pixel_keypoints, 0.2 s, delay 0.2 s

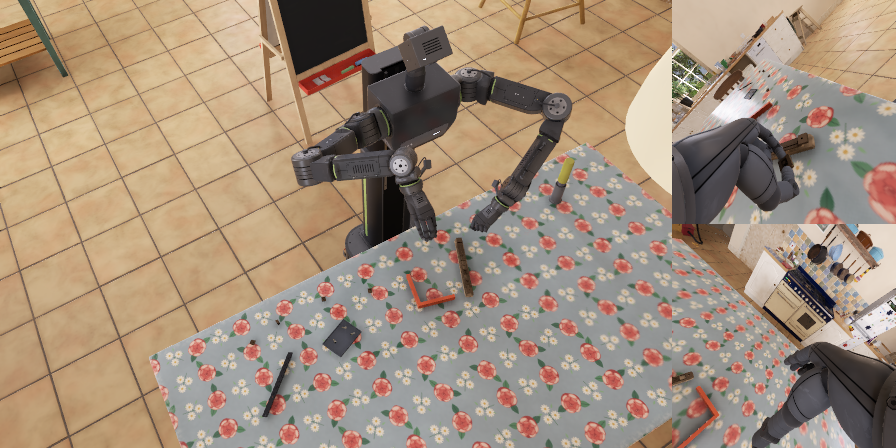R 250 -1 1634, 6 60 80, 48 69 -55, 81, tips 13 -10 103, 18 89 104, 3 89 105, -11 90 102, -24 88 86. L 514 17 2048, 4 61 79, 89 -38 26, 4, tips 15 -27 90, 15 -49 91, 6 -38 53, -9 -36 47, -18 -35 43. Base. Camera 2513, -6 -60 -80

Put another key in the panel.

R588458500 L643483497639512497637515498t500495498i501504498m500500500r500500500l500500500
